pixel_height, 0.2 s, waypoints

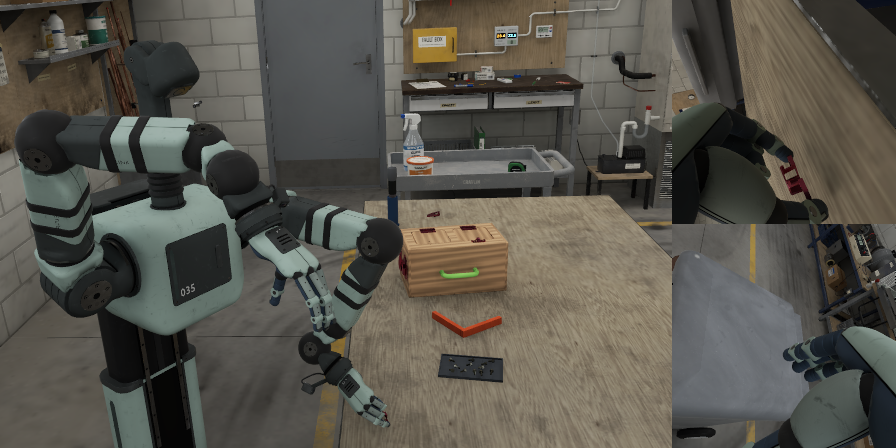R -68 419 817, 0 100 0, 77 0 -64, 81, tips 13 -10 103, 18 89 104, 3 89 105, -11 90 102. L 54 874 1193, 69 71 17, -25 0 97, 24, tips 13 -14 104, 12 -63 105, 5 -37 58, -9 -34 52. Base. Camera 892, -2 34 94, 100 5 0

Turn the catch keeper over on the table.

R300308473500500500500t500500500 L380415018502500495485t500496500i500503500m500500500r500500501 B500500500
